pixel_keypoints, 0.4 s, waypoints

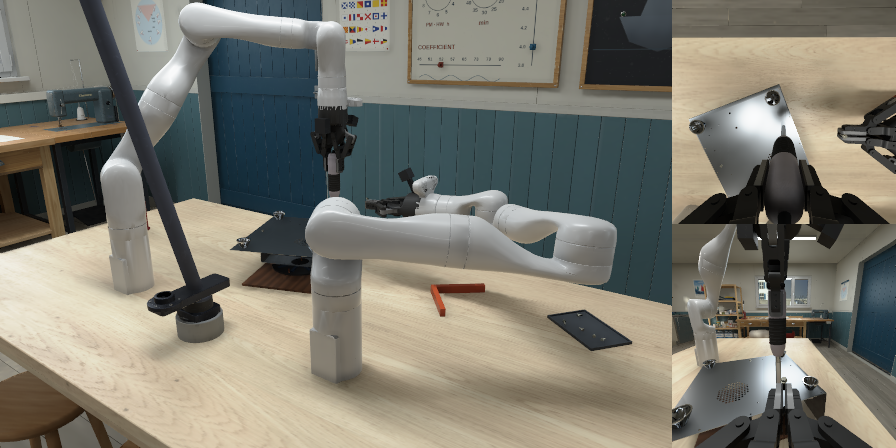R 98 -49 1423, -79 -9 61, 61 -26 75, 2. L -6 -159 1452, 2 95 31, 79 18 -58, 31. Camera 599, -2 -95 -31

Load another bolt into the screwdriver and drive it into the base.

R590476552549473552552470547 L495328493503399495490397492
